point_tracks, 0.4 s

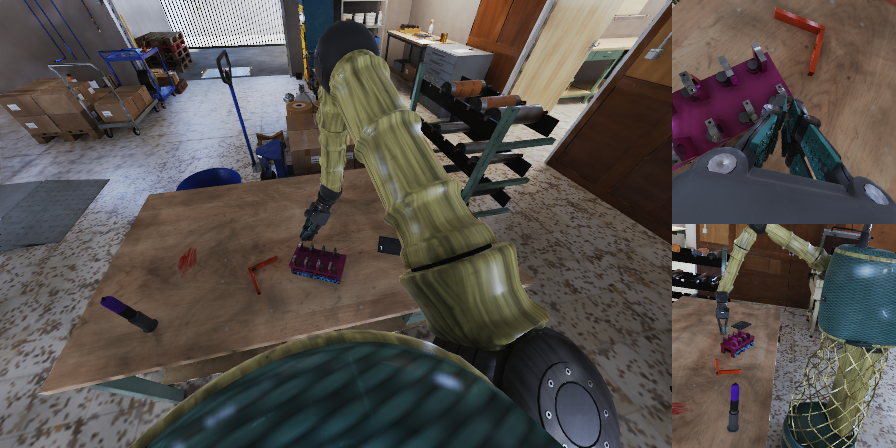R -123 51 952, -45 79 41, -53 -61 59, 6. Base. Head -27 47. Camera 1618, 0 -68 -73
0: (317.9, 212.0, 0.902)
1: (307.5, 236.9, 0.944)
2: (304.7, 232.9, 0.959)
base: (0.000, 0.000, 0.000)
head: (-0.471, 0.819)

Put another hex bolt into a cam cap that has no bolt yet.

0: (316.9, 213.3, 0.904)
1: (306.6, 238.1, 0.946)
2: (303.8, 234.1, 0.962)
